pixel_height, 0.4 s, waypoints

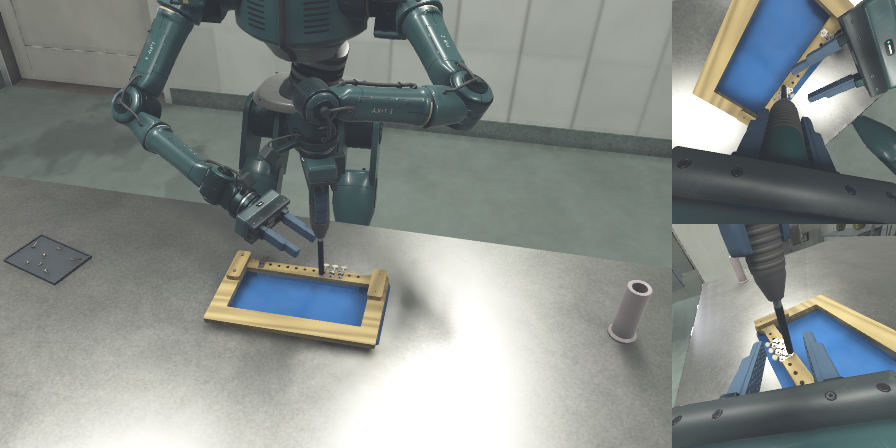R -67 752 928, 81 27 -53, -55 -1 -84, 44. L -32 653 902, 1 100 1, -19 0 98, 35. Base. Camera 832, 0 61 80, 100 0 0

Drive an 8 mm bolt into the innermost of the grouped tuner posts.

R301242081500500500500 L318210174500500500465 B500500500
